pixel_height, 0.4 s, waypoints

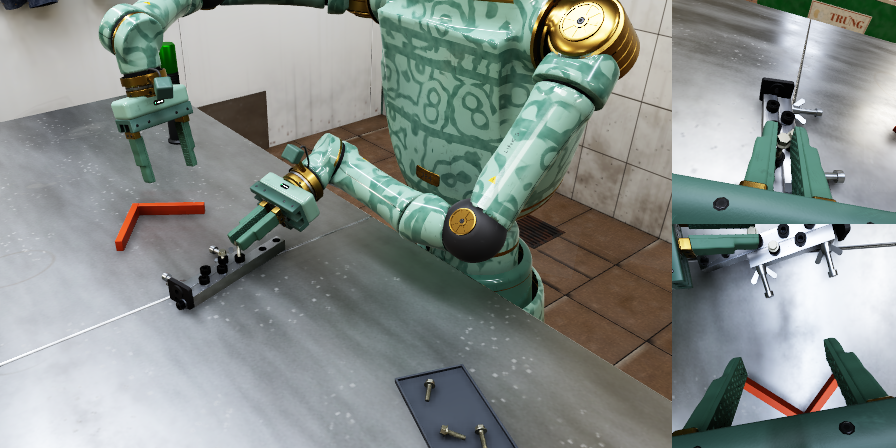R -269 467 965, 18 97 -16, -68 1 -73, 70. L -150 551 880, -69 34 -64, -68 0 74, 13. Base. Camera 613, 0 51 86, 100 0 0

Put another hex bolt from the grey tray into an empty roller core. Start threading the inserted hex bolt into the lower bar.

R169166145 L239238062500500500494 B500500500
